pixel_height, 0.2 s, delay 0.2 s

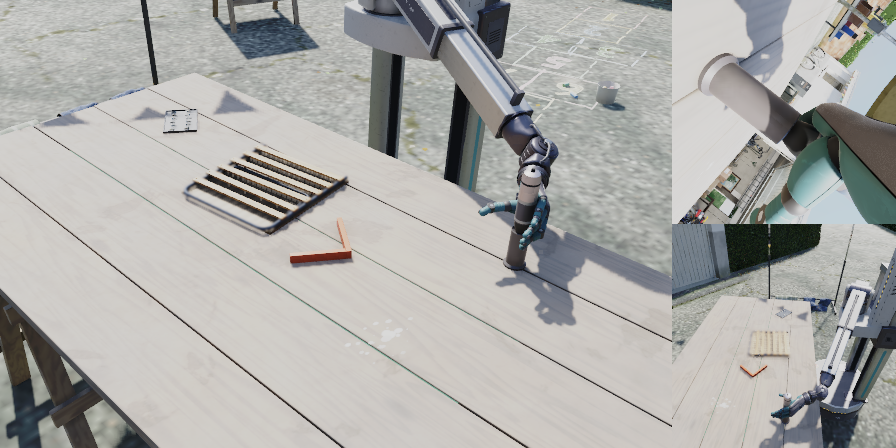R 347 744 1089, -84 14 -52, 54 12 -83, 93, tips 15 -10 122, 21 103 119, 4 105 123, -13 105 119, -28 102 98. Base. Camera 853, 1 56 83, 100 -1 0

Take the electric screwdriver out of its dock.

R502227110500500500500t500500500i499500500m500500500l500500500
